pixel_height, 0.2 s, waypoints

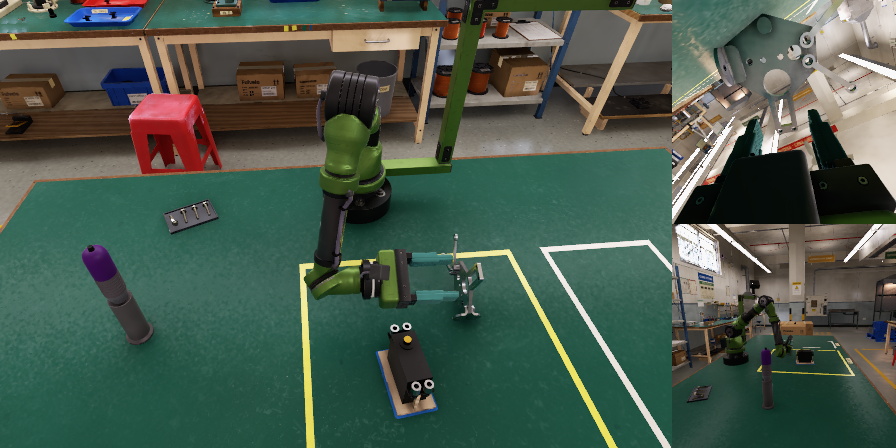R 198 576 474, 100 0 3, -3 -36 93, 56. Camera 683, 0 68 73, 100 0 0

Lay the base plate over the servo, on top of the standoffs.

R465277104501499500490
